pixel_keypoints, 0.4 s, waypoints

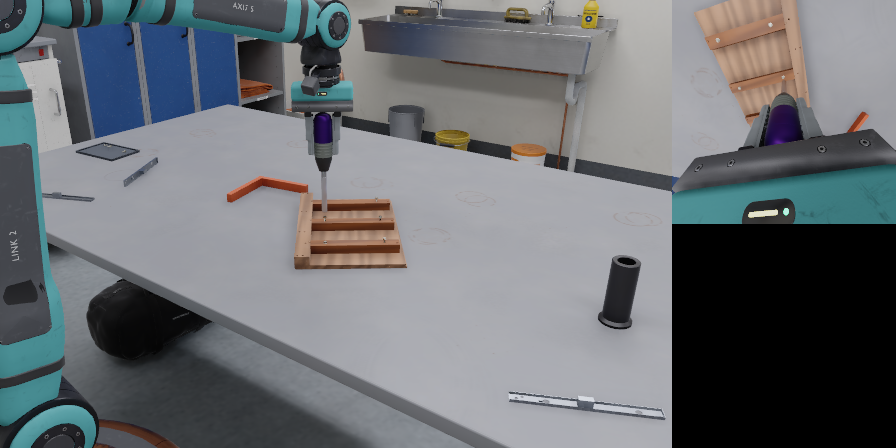R -24 -144 1195, 1 92 40, -100 1 0, 35. Base. Camera 526, -1 -91 -41

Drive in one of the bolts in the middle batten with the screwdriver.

R485290496498386496474386496
